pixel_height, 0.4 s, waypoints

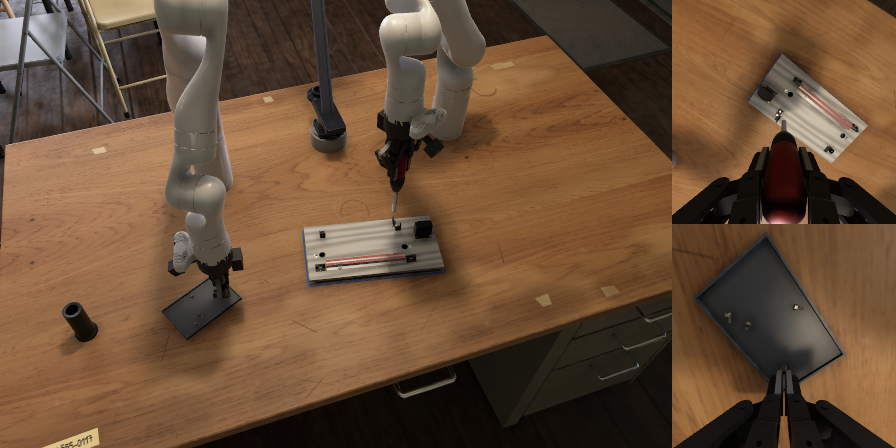R -245 1068 695, 1 100 0, -14 0 99, 2. L 133 874 878, 2 100 -2, -71 0 -70, 32. Camera 1109, 0 77 63, 100 0 0

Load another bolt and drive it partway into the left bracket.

R227281063504471490498 L379167276501515500468
